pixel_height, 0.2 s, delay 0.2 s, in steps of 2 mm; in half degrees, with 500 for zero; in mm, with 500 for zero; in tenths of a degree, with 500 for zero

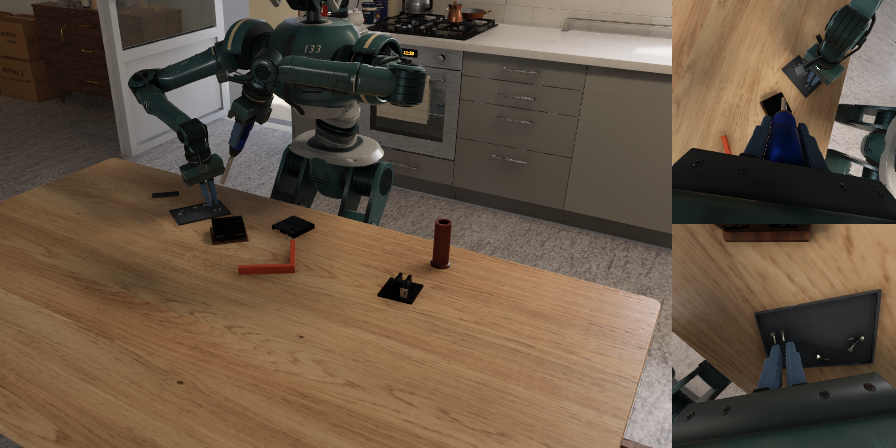R -351 760 1669, 15 98 9, -86 17 -48, 8. L -231 512 1480, -39 88 27, 43 -8 90, 35. Base. Camera 1551, 0 45 89, 100 0 0

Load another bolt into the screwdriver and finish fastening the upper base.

R211200395500500500501 L238136520500500500465
